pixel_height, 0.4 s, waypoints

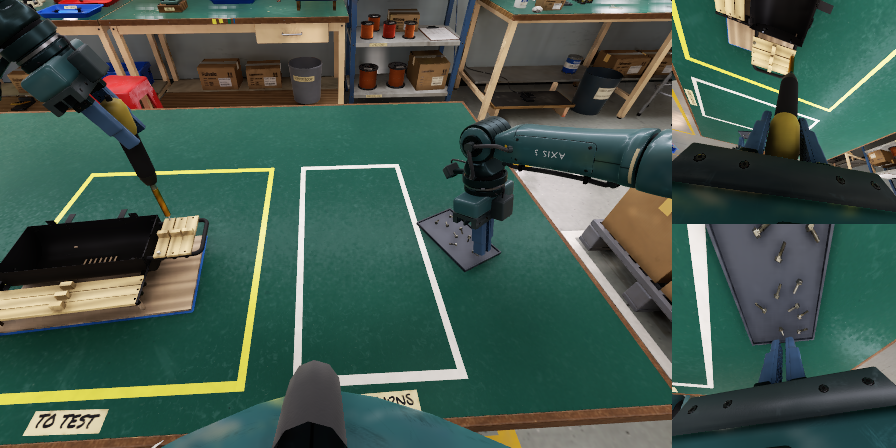R 280 471 409, 19 95 -26, 80 1 60, 7. L -314 254 452, 42 90 9, -22 0 98, 35. Base. Camera 504, 0 71 71, 100 0 0

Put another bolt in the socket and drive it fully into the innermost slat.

R481245034500500500502 L131132248500500500465 B500500500
